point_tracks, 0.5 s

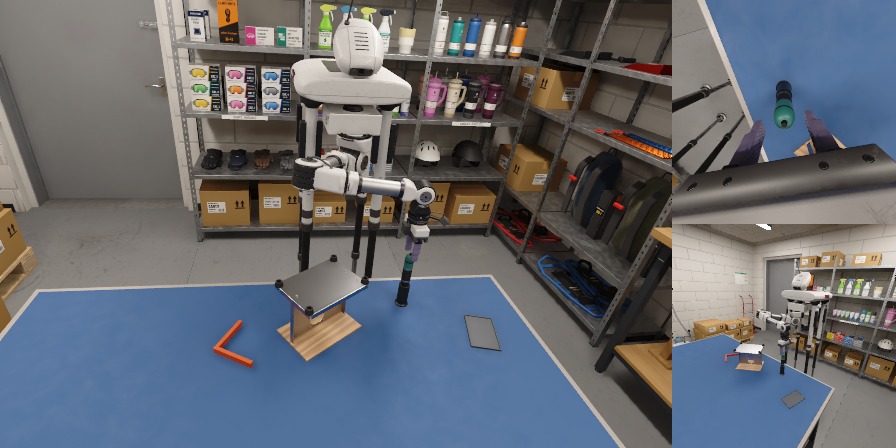R 254 96 1304, -7 87 49, 14 50 -86, 56. Base. Camera 1700, 7 -86 -50
0: (416.5, 220.4, 1.245)
1: (407.1, 245.2, 1.337)
2: (413.9, 257.8, 1.272)
base: (0.000, 0.000, 0.000)

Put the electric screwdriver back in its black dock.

0: (417.9, 214.0, 1.233)
1: (408.2, 239.4, 1.325)
2: (415.1, 251.9, 1.260)
